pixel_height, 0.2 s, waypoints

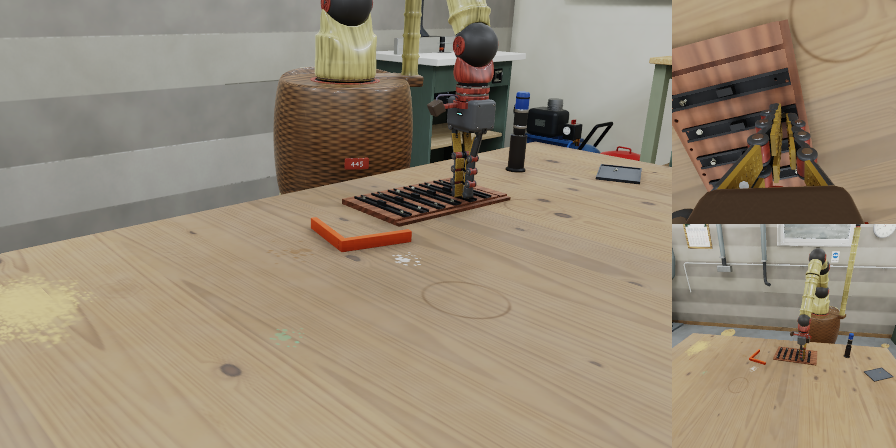R 266 353 1292, 1 100 -1, 44 -1 -90, 5. Base. Camera 389, 0 32 95, 100 -2 0

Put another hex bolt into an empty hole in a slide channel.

R464187036500500500498
